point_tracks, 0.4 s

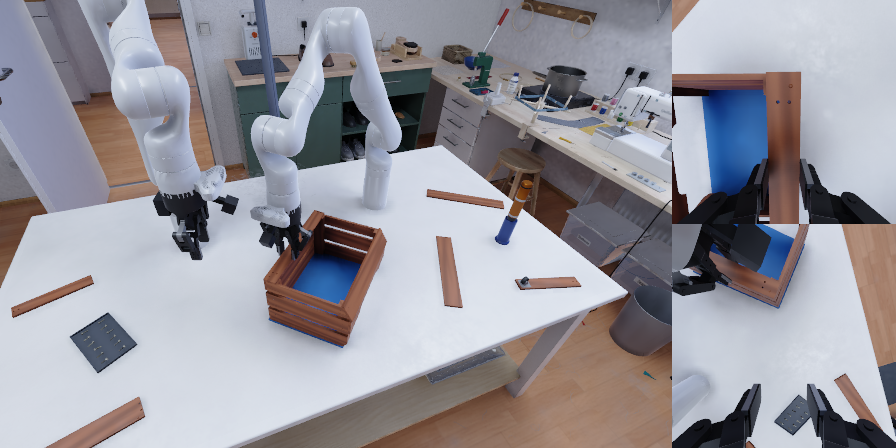R -285 38 731, -2 76 64, 2 65 -76, 48. L -122 64 891, -2 77 64, -93 -26 28, 31. Camera 807, 3 -77 -64
0: (183.4, 194.0, 0.653)
1: (202.4, 230.3, 0.757)
2: (193.3, 252.8, 0.705)
10: (283.5, 210.7, 0.814)
11: (278.0, 245.4, 0.898)
12: (295.8, 251.0, 0.884)

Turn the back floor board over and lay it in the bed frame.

0: (183.5, 193.8, 0.653)
1: (202.5, 230.2, 0.757)
2: (193.4, 252.5, 0.705)
10: (283.6, 211.4, 0.815)
11: (276.2, 245.5, 0.900)
12: (297.6, 252.2, 0.883)
